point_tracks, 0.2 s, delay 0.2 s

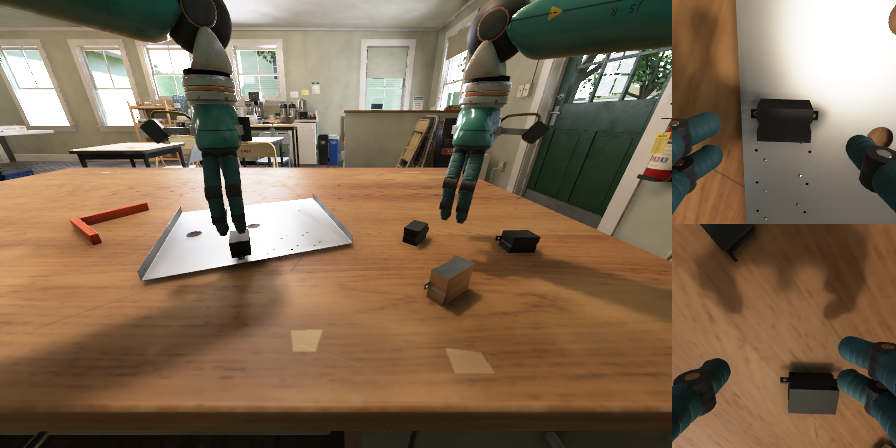R 207 -34 405, -1 91 41, -56 33 -76, 68, tips 0 -43 146, 12 42 147, -12 42 147. L -158 -20 368, 0 92 40, -32 -38 87, 79, tips 0 49 146, 12 -47 147, -12 -47 147. Base. Head 0 24. Camera 209, 0 -91 -41
0: (475.7, 126.3, 0.356)
1: (462.0, 196.5, 0.438)
2: (453.1, 210.6, 0.371)
3: (0.000, -0.043, 0.146)
4: (0.012, 0.042, 0.147)
5: (-0.012, 0.042, 0.147)
10: (216.4, 125.8, 0.320)
11: (233.4, 200.6, 0.411)
12: (230.0, 222.4, 0.325)
13: (0.000, 0.049, 0.146)
14: (0.012, -0.047, 0.147)
15: (-0.012, -0.047, 0.147)
base: (0.000, 0.000, 0.000)
head: (0.000, 0.420)

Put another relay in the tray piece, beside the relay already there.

0: (540.4, 122.1, 0.341)
1: (499.9, 194.0, 0.431)
2: (533.3, 212.6, 0.348)
3: (0.000, -0.045, 0.146)
4: (0.012, 0.044, 0.147)
5: (-0.012, 0.044, 0.147)
10: (216.5, 126.0, 0.320)
11: (233.5, 200.7, 0.412)
12: (230.0, 222.5, 0.326)
14: (0.012, -0.048, 0.147)
15: (-0.012, -0.048, 0.147)
head: (0.000, 0.422)
